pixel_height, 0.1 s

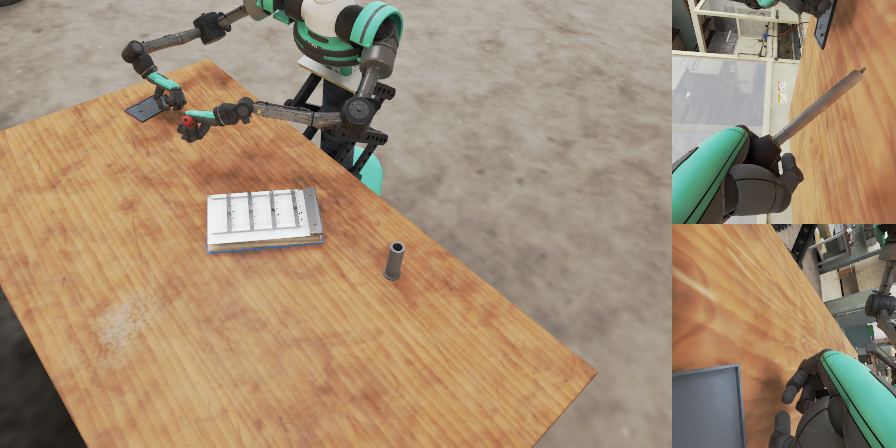R -497 1098 1489, 4 87 -49, 100 -1 6, 2, tips 17 34 106, 18 59 108, 6 43 74, -10 41 66, -21 39 60. L -400 1023 1236, -54 64 -55, 82 25 -52, 0, tips 35 -64 103, 20 -38 67, 5 -36 68, -9 -33 63, -22 -31 61. Base. Camera 1115, 4 74 67, 100 -6 0

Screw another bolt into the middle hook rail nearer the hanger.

R168108021506504501499t500500500i500500500m500500500r500500500l500500500 L192144112487502497500t499499499i501492488m500490491r499490492l500492488 B500500500
